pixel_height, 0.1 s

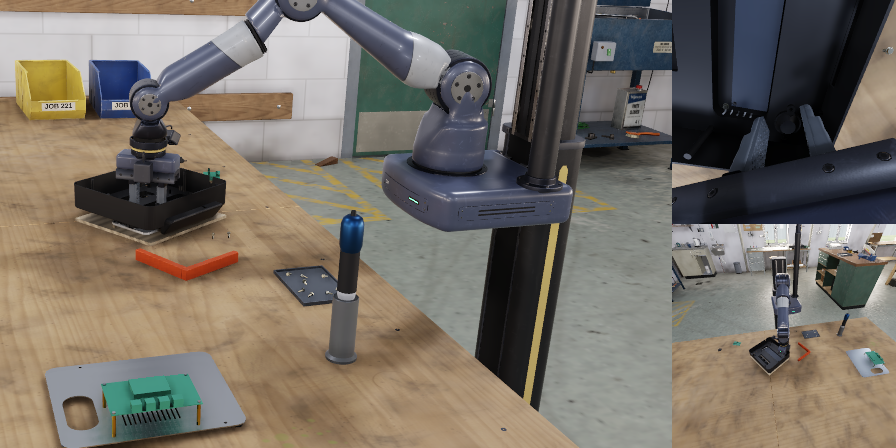R -315 616 1715, 0 100 0, 100 0 -8, 37. Base. Camera 664, 3 33 94, 100 -8 0

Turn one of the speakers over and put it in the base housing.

R147214048500500500505 B500500500
